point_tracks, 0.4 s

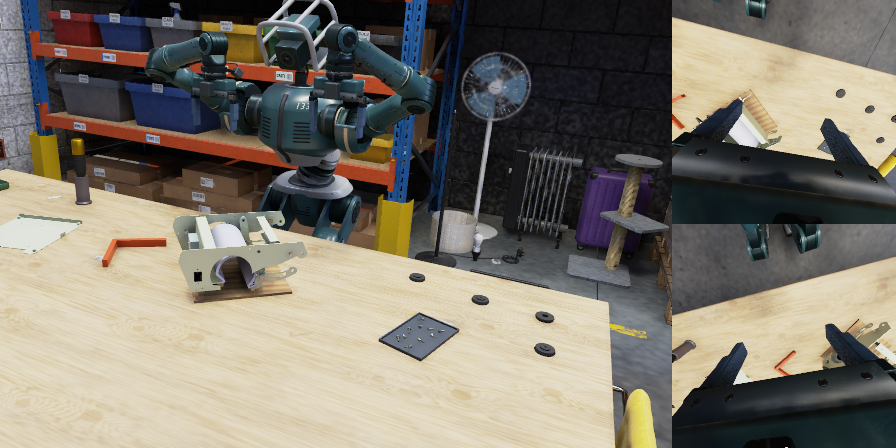R -333 -277 1527, -6 94 35, 91 20 -37, 110. L 0 -226 1332, -6 93 35, 91 20 -37, 110. Base. Camera 579, 6 -94 -35
0: (213.2, 77.5, 1.485)
1: (194.6, 119.3, 1.551)
2: (233.8, 125.5, 1.503)
10: (338.1, 77.4, 1.290)
11: (360.1, 132.4, 1.308)
12: (310.8, 125.2, 1.356)
base: (0.000, 0.000, 0.000)

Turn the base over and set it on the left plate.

0: (212.8, 77.6, 1.485)
1: (194.3, 119.5, 1.551)
2: (233.5, 125.5, 1.503)
10: (337.6, 77.3, 1.290)
11: (359.8, 132.4, 1.308)
12: (310.5, 125.2, 1.356)
base: (0.027, -0.058, -0.010)
